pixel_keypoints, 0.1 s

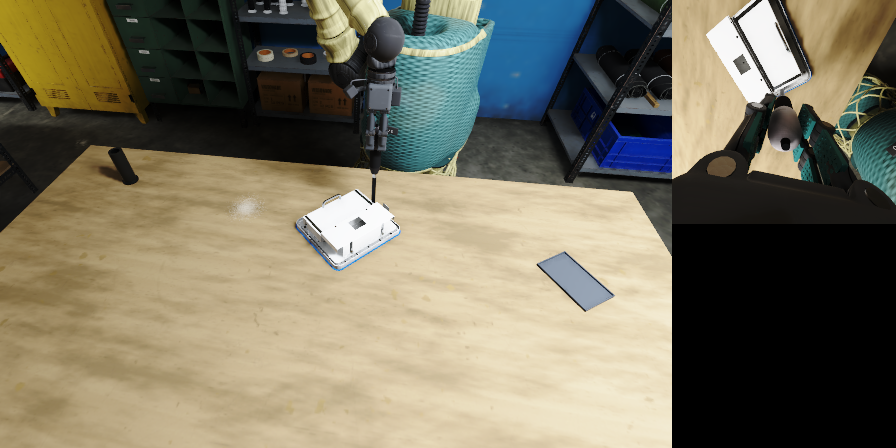R 102 -214 923, 0 78 62, 14 -62 77, 32. Base. Camera 750, -1 -68 -73

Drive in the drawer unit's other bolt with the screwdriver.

R540298525536375518538365512 B500500500
